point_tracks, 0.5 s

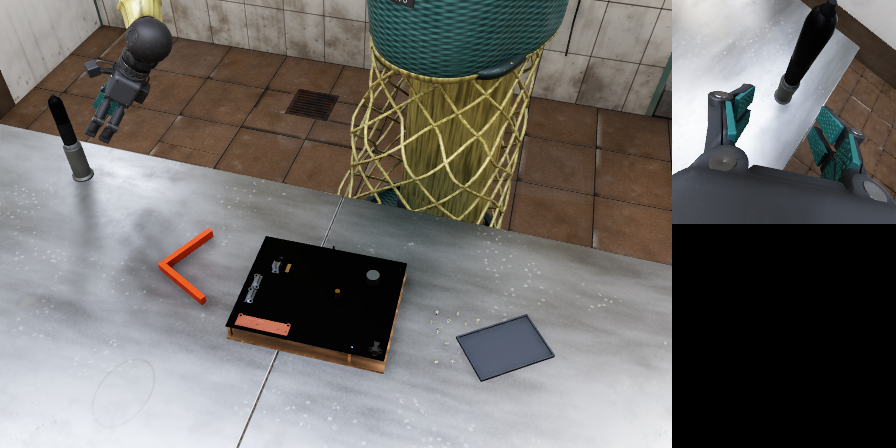R -500 -222 1374, -60 58 55, -8 -73 68, 80. Base. Camera 1762, 0 -69 -73
0: (124.7, 79.7, 1.308)
1: (97.3, 134.1, 1.340)
2: (105.1, 105.3, 1.408)
base: (0.000, 0.000, 0.000)

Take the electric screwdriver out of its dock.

0: (121.4, 81.5, 1.311)
1: (91.7, 135.0, 1.338)
2: (98.5, 106.2, 1.406)
